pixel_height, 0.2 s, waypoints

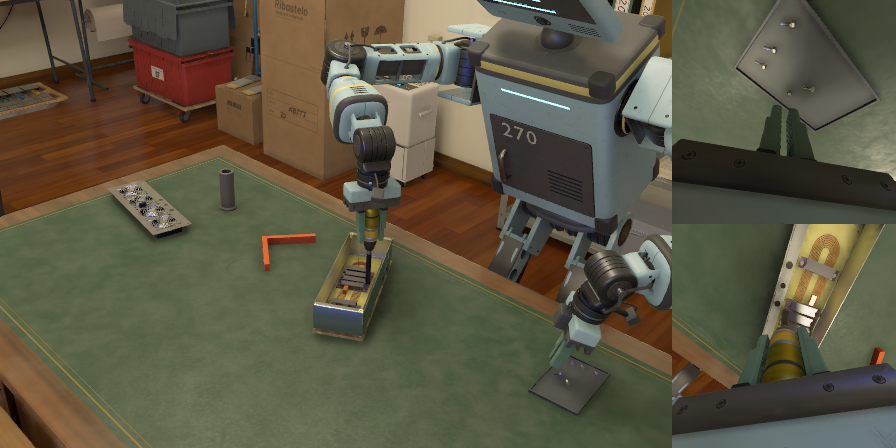R 89 773 1360, 1 100 -3, -96 0 -30, 32. L 433 876 1085, -25 96 12, -19 7 -98, 8. Base. Camera 918, 1 48 88, 100 -2 0

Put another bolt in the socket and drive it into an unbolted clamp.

R369235144500500500468 L556357042500500500501 B500500500
